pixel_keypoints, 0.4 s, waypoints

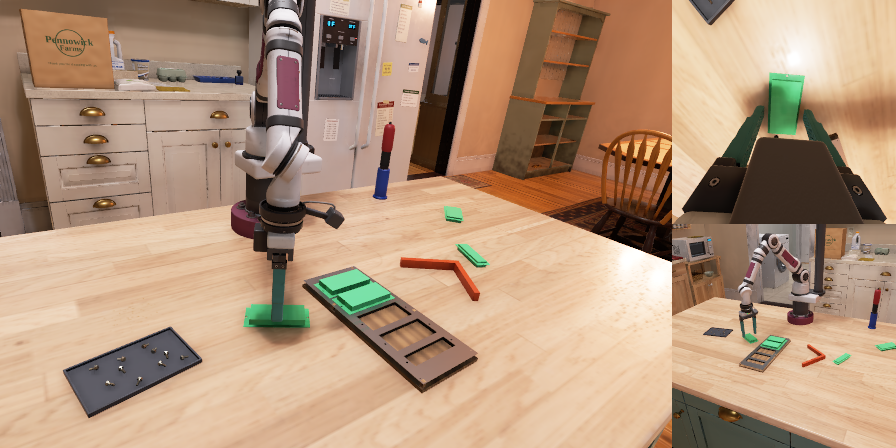R -97 128 685, -10 91 40, -10 -41 91, 58. Camera 431, 9 -92 -39

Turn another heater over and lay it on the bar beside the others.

R444530511440650504442603516
